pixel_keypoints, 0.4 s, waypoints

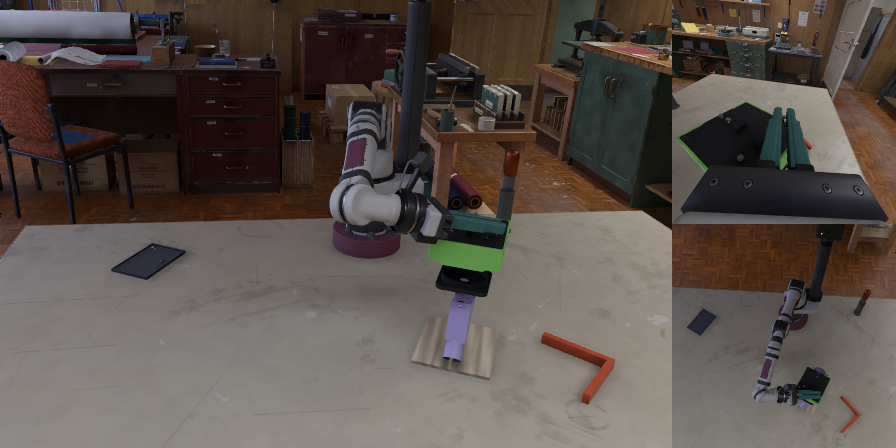R 255 3 1001, 94 14 31, 23 40 -89, 6. Camera 674, 3 -91 -40

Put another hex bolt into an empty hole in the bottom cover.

R590491499654502496660509501
